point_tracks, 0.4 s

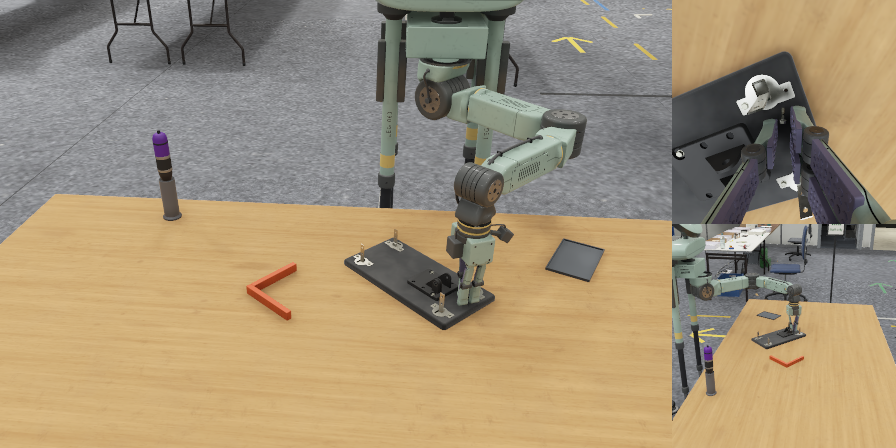R 265 140 1274, 1 87 50, 30 47 -83, 12. Base. Camera 788, -1 -87 -50
0: (470.9, 241.6, 1.214)
1: (461.2, 287.4, 1.287)
2: (468.6, 296.2, 1.260)
base: (0.000, 0.000, 0.000)

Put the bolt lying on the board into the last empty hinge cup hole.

0: (470.6, 241.8, 1.215)
1: (462.6, 289.5, 1.283)
2: (467.2, 295.0, 1.266)
